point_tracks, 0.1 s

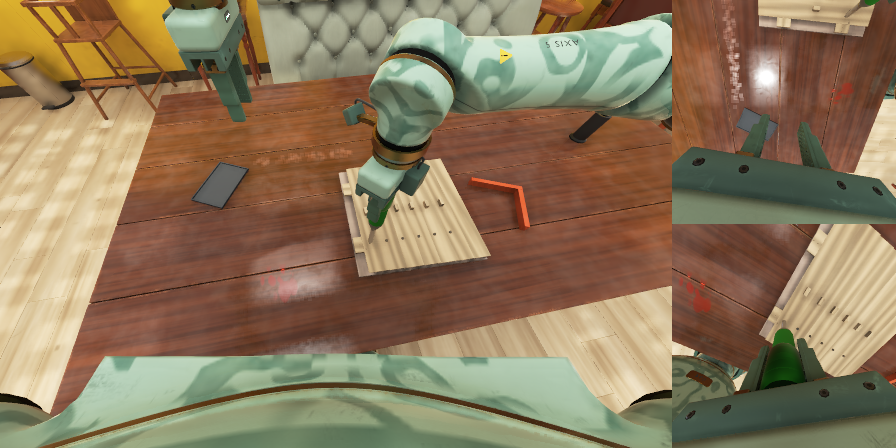R 79 -32 396, 0 50 86, 61 -69 40, 37. L -152 -192 357, 0 50 87, 0 87 -50, 40. Base. Head 0 60. Camera 498, 0 -50 -87
0: (395.2, 152.3, 0.292)
1: (370.8, 215.9, 0.385)
2: (387.9, 194.8, 0.407)
10: (199.9, -0.2, 0.253)
11: (235.3, 114.2, 0.342)
12: (243.4, 91.5, 0.372)
base: (0.000, 0.000, 0.000)
head: (0.001, 1.046)

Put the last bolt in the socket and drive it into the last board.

0: (395.3, 153.4, 0.294)
1: (373.5, 213.3, 0.390)
2: (385.5, 198.4, 0.406)
10: (200.2, -0.3, 0.253)
11: (235.5, 114.0, 0.342)
12: (243.6, 91.4, 0.372)
